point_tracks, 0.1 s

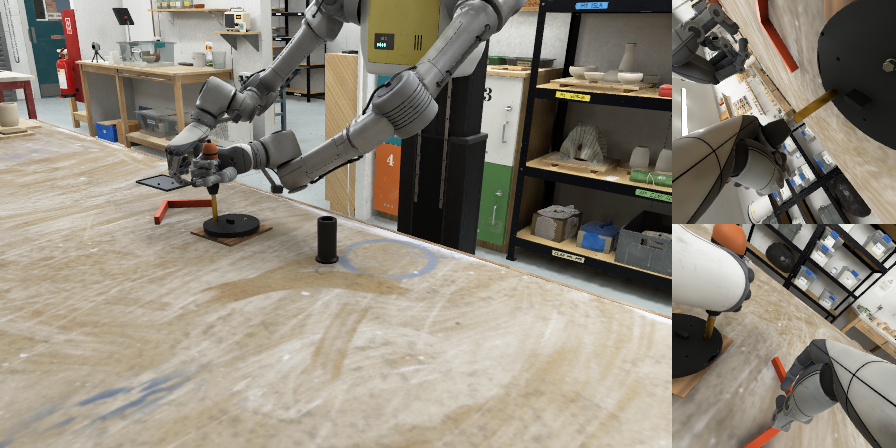R -363 -101 1356, -1 94 35, -70 25 -68, 0, tips 18 39 122, 19 63 124, 7 47 80, -11 43 71. L -290 -85 1145, -31 41 -86, 95 7 -31, 0, tips 22 -64 115, 21 -41 73, 6 -40 72, -10 -37 66. Base. Camera 457, 1 -94 -35
0: (184.4, 134.5, 1.315)
1: (192.3, 181.7, 1.363)
2: (185.2, 183.3, 1.349)
3: (0.018, 0.039, 0.122)
4: (0.019, 0.063, 0.124)
5: (0.007, 0.047, 0.080)
6: (-0.011, 0.043, 0.071)
10: (224.4, 164.1, 1.248)
11: (201.0, 182.5, 1.142)
12: (192.6, 182.0, 1.148)
13: (0.022, -0.064, 0.115)
14: (0.021, -0.041, 0.073)
15: (0.006, -0.040, 0.072)
16: (-0.010, -0.037, 0.066)
base: (0.000, 0.000, 0.000)

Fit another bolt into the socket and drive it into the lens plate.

0: (184.2, 134.6, 1.315)
1: (192.1, 181.9, 1.363)
2: (185.0, 183.5, 1.350)
10: (225.1, 166.9, 1.252)
11: (201.8, 184.8, 1.145)
12: (193.5, 184.4, 1.151)
13: (0.024, -0.071, 0.111)
14: (0.022, -0.049, 0.061)
15: (0.006, -0.050, 0.064)
16: (-0.010, -0.045, 0.059)
